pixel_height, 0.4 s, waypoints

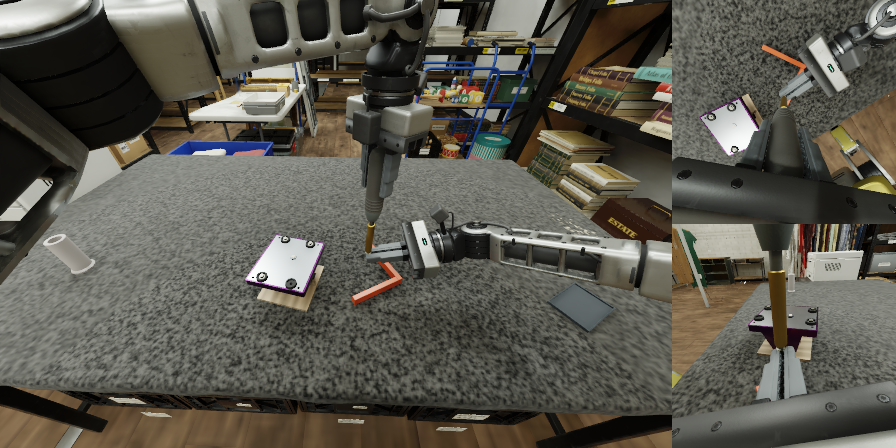R 75 358 330, -98 21 1, -3 -19 98, 4. L 66 186 328, 0 100 0, 61 0 -79, 32. Base. Camera 468, 0 64 77, 100 0 0

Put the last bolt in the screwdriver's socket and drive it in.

R371254110500500501496 L376185280500500500469 B500500500
